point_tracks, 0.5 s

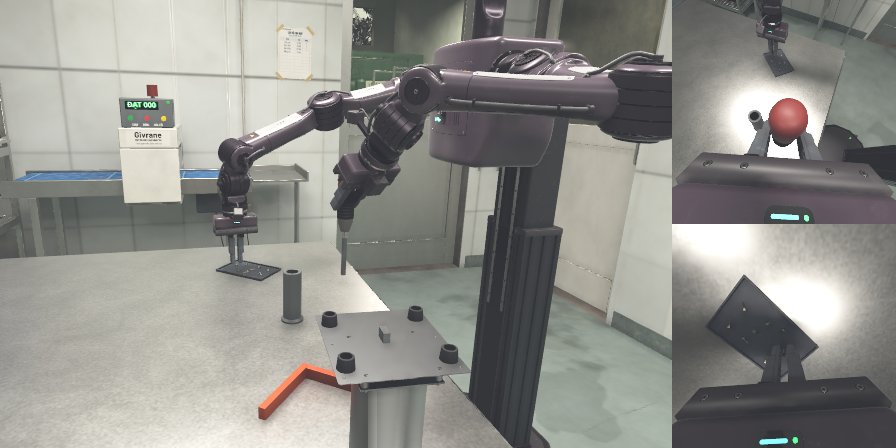R -271 93 1242, -2 97 25, -92 8 -38, 8. L 18 -43 897, -40 56 72, 82 -12 56, 34. Base. Camera 447, 3 -97 -25
0: (234.1, 214.4, 1.211)
1: (240.6, 256.7, 1.247)
2: (230.2, 257.8, 1.236)
10: (372.6, 160.6, 0.811)
11: (355.1, 199.7, 0.912)
12: (333.1, 202.4, 0.882)
base: (0.000, 0.000, 0.000)

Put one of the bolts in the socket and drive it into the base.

0: (234.4, 216.7, 1.214)
1: (241.2, 258.9, 1.250)
2: (230.4, 260.0, 1.238)
10: (372.5, 159.5, 0.811)
11: (348.4, 199.5, 0.903)
12: (340.0, 200.5, 0.892)
